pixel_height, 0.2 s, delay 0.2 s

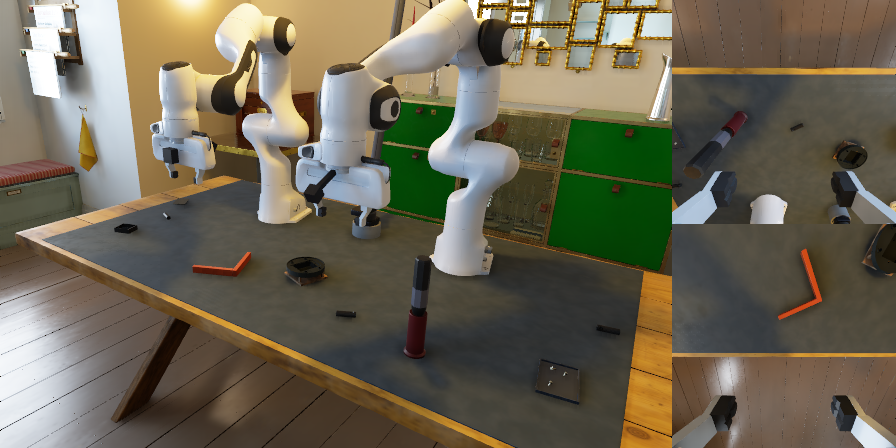R -390 342 1243, 0 100 0, 84 0 -55, 80. L 17 323 912, 0 100 0, -84 0 55, 80. Camera 633, 1 35 94, 100 -3 0

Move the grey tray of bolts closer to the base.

R185175291 L379210329500497500500
